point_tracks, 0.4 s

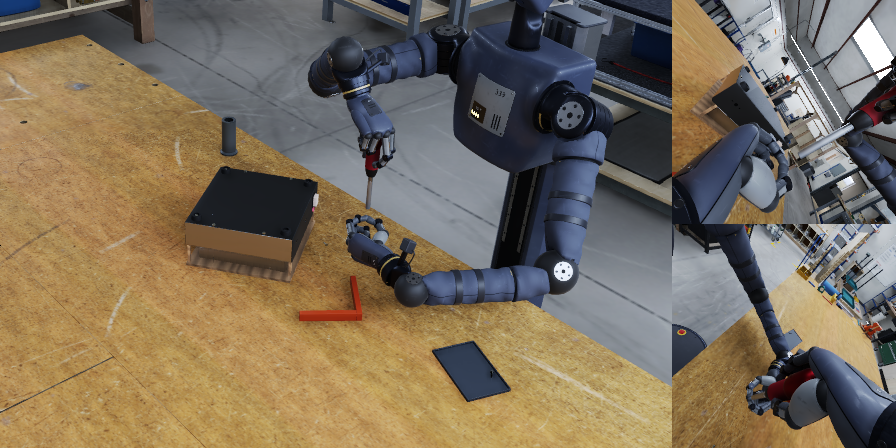R 76 -141 1796, -13 79 60, 68 51 -52, 22, tips 16 29 124, 24 67 125, 6 66 124, -10 43 56, -22 42 51. L 68 -17 1893, 8 -68 73, 100 9 -2, 0, tips 17 -42 107, 19 -50 108, 7 -44 66, -10 -42 59, -21 -41 53. Base. Camera 1152, 6 -83 -55
0: (380.1, 106.5, 1.723)
1: (364.1, 151.3, 1.807)
2: (378.2, 160.7, 1.785)
3: (0.016, 0.029, 0.124)
4: (0.024, 0.067, 0.125)
5: (0.006, 0.066, 0.124)
6: (-0.010, 0.043, 0.056)
7: (-0.022, 0.042, 0.051)
10: (362.8, 253.5, 1.806)
11: (370.3, 215.8, 1.893)
12: (361.3, 215.0, 1.894)
13: (0.017, -0.042, 0.107)
14: (0.019, -0.050, 0.108)
15: (0.007, -0.044, 0.066)
16: (-0.010, -0.042, 0.059)
17: (-0.021, -0.041, 0.053)
base: (0.000, 0.000, 0.000)

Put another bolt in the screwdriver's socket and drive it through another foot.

0: (380.4, 102.4, 1.718)
1: (366.8, 149.2, 1.798)
2: (375.9, 155.3, 1.783)
3: (0.018, 0.047, 0.118)
4: (0.022, 0.058, 0.123)
5: (0.006, 0.059, 0.122)
6: (-0.010, 0.042, 0.056)
7: (-0.021, 0.042, 0.051)
10: (362.9, 253.4, 1.806)
11: (370.3, 215.7, 1.893)
12: (361.4, 214.9, 1.894)
13: (0.018, -0.040, 0.105)
14: (0.019, -0.054, 0.106)
15: (0.006, -0.044, 0.071)
16: (-0.010, -0.041, 0.064)
17: (-0.021, -0.041, 0.056)
